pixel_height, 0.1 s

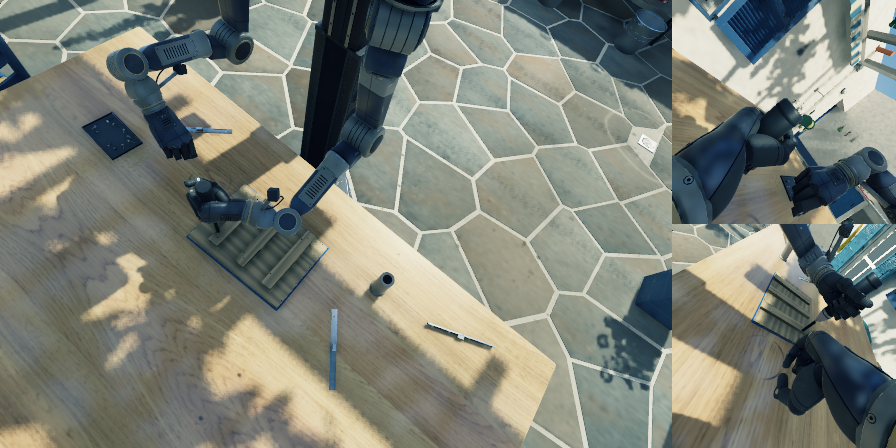R -272 814 567, 0 100 0, 69 0 -72, 2, tips 17 34 106, 18 59 108, 6 43 74, -10 40 66, -22 39 60. L -215 716 422, -71 -6 70, 69 14 71, 0, tips 36 -63 103, 20 -36 71, 5 -34 71, -9 -29 67, -21 -28 65. Base. Camera 907, 15 89 42, 99 -17 0

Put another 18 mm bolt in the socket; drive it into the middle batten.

R185152093500500500499t500500500i500500500m500500500r500500500l500500500 L190181188500500500500t498497499i501492485m500492486r498488489l498488480 B500500500
